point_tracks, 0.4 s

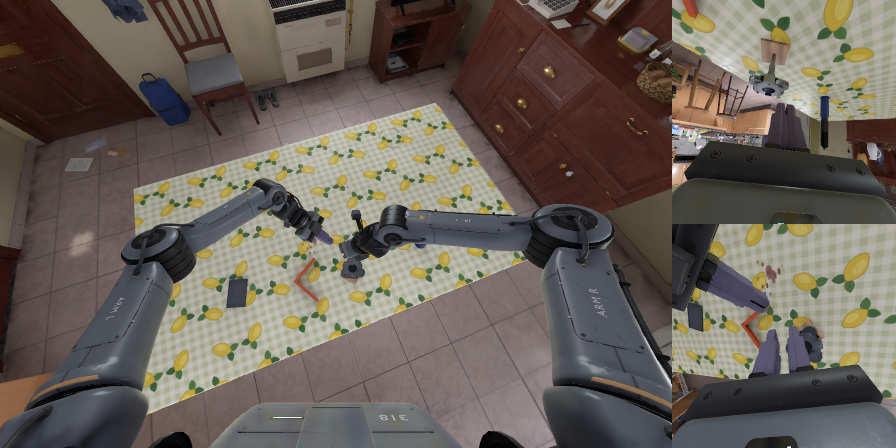R 34 82 768, -32 18 93, 88 -31 36, 16. L -28 60 810, 63 54 56, 45 -84 30, 2. Base. Head 0 69. Camera 985, 0 -36 -93
0: (359.5, 243.3, 0.656)
1: (340.2, 248.7, 0.761)
2: (349.3, 245.0, 0.774)
10: (303.6, 221.7, 0.743)
11: (328.5, 237.0, 0.814)
12: (325.8, 242.2, 0.807)
base: (0.000, 0.000, 0.000)
head: (0.000, 1.200)

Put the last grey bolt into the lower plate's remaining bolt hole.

0: (362.5, 241.4, 0.650)
1: (341.6, 247.5, 0.752)
2: (349.1, 241.0, 0.767)
10: (306.0, 220.3, 0.742)
11: (330.9, 236.0, 0.811)
12: (328.5, 240.8, 0.804)
head: (-0.002, 1.200)
